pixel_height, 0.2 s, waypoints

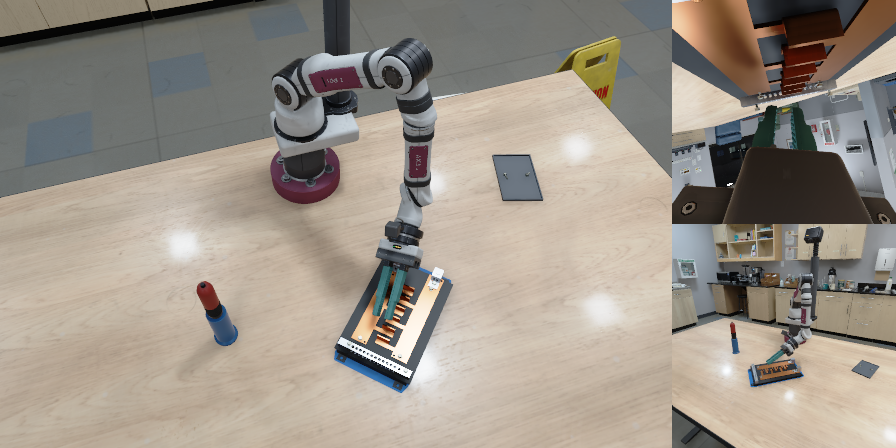R 74 909 445, -29 47 -83, 85 -28 -45, 15. Camera 972, -2 81 59, 100 2 0

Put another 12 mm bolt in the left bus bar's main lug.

R401303071499512462500
